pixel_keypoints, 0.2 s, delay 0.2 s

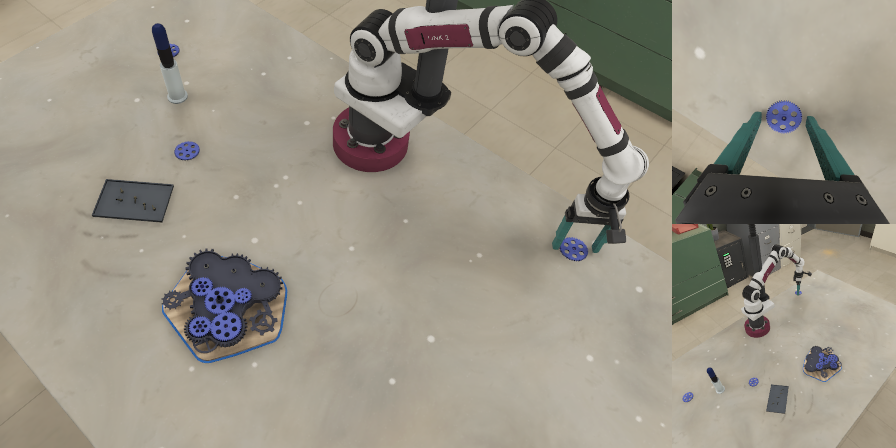R 474 41 1193, 0 56 83, -99 -8 6, 66. Camera 1024, 0 -57 -82

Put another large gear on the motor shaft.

R758478505757534504717529504
